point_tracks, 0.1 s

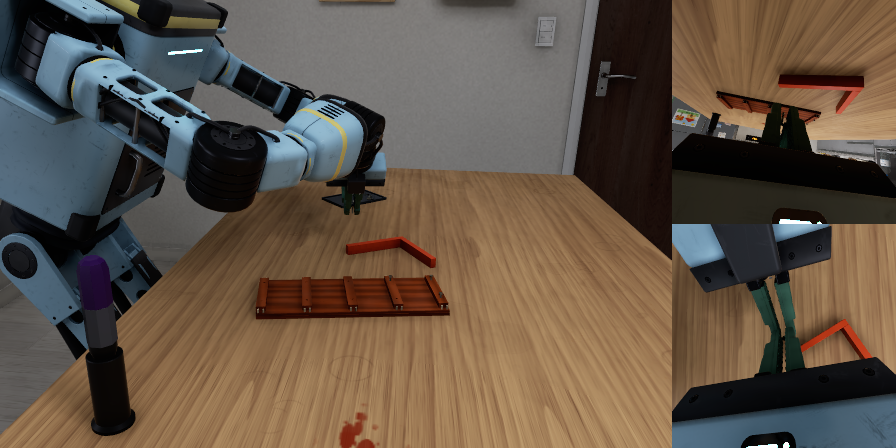R 34 -46 1153, -3 60 80, 100 0 4, 6. L 33 -33 1175, 2 90 -43, 100 0 5, 10. Base. Camera 431, 1 -95 -32
0: (355.2, 160.1, 1.057)
1: (345.5, 200.6, 1.152)
2: (358.2, 200.6, 1.153)
10: (348.9, 157.6, 1.226)
11: (358.0, 206.9, 1.176)
12: (343.8, 207.0, 1.174)
base: (0.000, 0.000, 0.000)

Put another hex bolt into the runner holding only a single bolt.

0: (355.1, 160.1, 1.056)
1: (346.8, 200.6, 1.152)
2: (356.6, 200.6, 1.153)
10: (348.9, 157.6, 1.226)
11: (357.7, 206.9, 1.176)
12: (344.0, 207.0, 1.174)
